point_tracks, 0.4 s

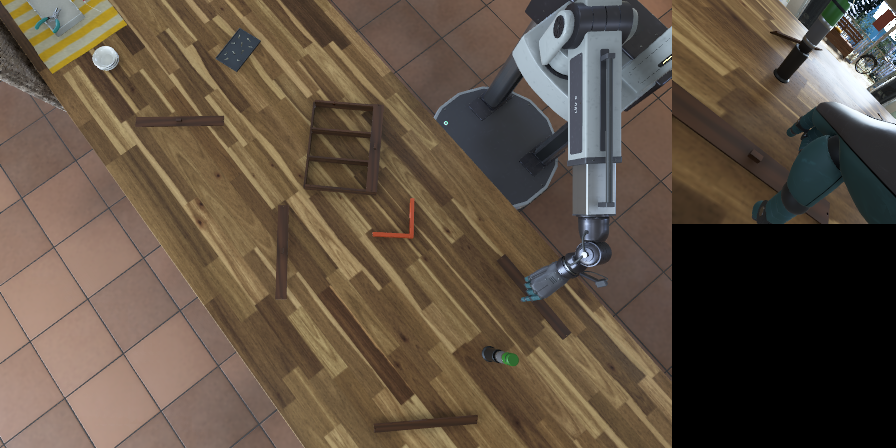R 616 200 1363, 2 21 98, -78 62 -11, 57, tips 15 -5 122, 15 99 120, 7 37 86, -9 32 79, -18 32 70. Base. Camera 1434, -2 -21 -98
0: (552.7, 285.1, 1.245)
1: (543.9, 279.8, 1.367)
2: (525.7, 295.8, 1.358)
3: (0.015, -0.005, 0.122)
4: (0.015, 0.099, 0.120)
5: (0.007, 0.037, 0.086)
6: (-0.009, 0.032, 0.079)
7: (-0.018, 0.032, 0.070)
base: (0.000, 0.000, 0.000)

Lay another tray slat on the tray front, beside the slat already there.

0: (553.6, 286.3, 1.244)
1: (539.7, 281.7, 1.366)
2: (531.3, 296.5, 1.357)
3: (0.015, 0.012, 0.110)
4: (0.015, 0.083, 0.110)
6: (-0.009, 0.031, 0.078)
